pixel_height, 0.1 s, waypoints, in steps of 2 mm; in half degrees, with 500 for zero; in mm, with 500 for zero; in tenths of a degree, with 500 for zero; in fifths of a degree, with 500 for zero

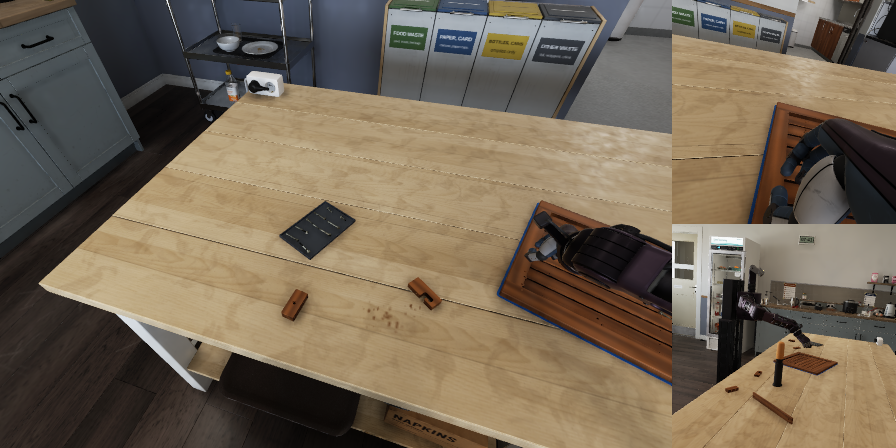R 364 477 376, -26 90 35, 78 -2 63, 5, tips 14 27 90, 15 52 92, 6 37 63, -8 34 55, -18 33 50. Base. Head 16 47. Camera 1300, 0 73 68, 100 1 0

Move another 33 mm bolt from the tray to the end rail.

R530249412500500500499t500501500i500500500m500500499r500500499l500500500 B494555527
